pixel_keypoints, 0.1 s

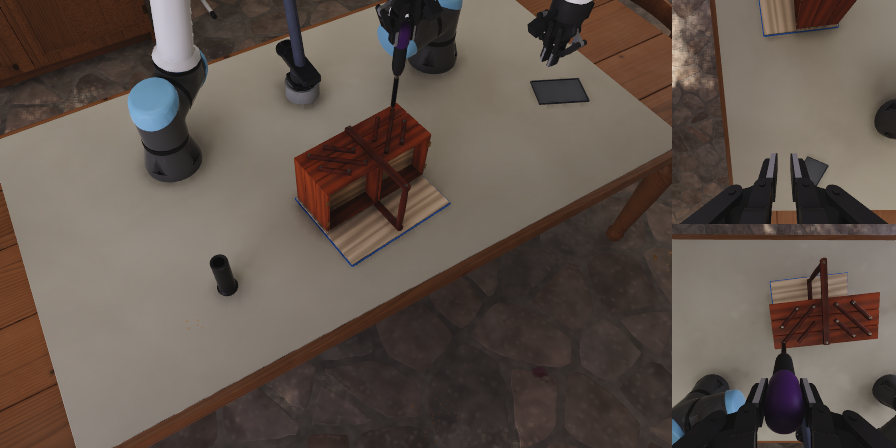R 139 -400 1126, 0 55 83, -87 41 -28, 34. L 478 -379 1205, 0 55 84, -49 -73 48, 14. Camera 1119, 0 -55 -83

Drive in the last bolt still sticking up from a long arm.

R572138498574207498557217500 L732174500
